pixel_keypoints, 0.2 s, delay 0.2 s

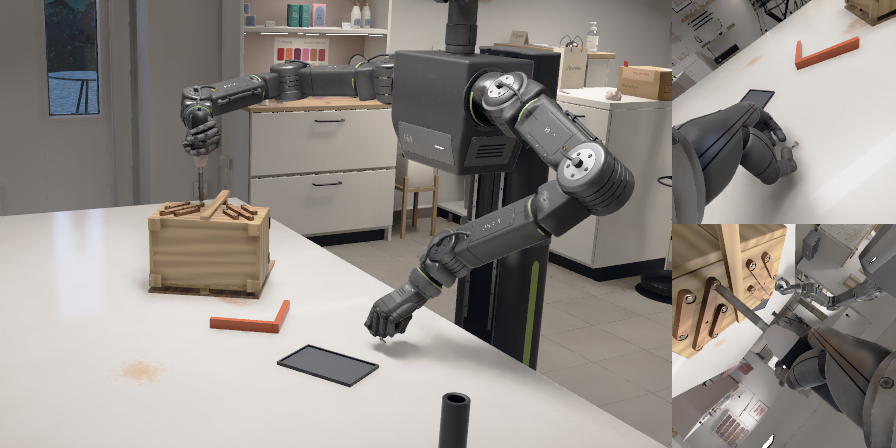R -306 -155 1810, -41 43 -80, 90 30 -31, 0, tips 13 39 102, 17 48 104, 4 28 97, -11 39 103, -24 40 91. L 91 208 1598, -12 88 45, 93 -6 37, 3, tips 14 -28 90, 15 -51 92, 6 -37 63, -8 -34 55, -18 -32 50. Base. Camera 622, 4 -97 -26

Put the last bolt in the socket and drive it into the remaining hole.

R383358500349386500357390500t498511495i500491497m500499499l500499500 L558587505551668504543670504t500500500i500500500m500500499r500500500l500500500 B500500500
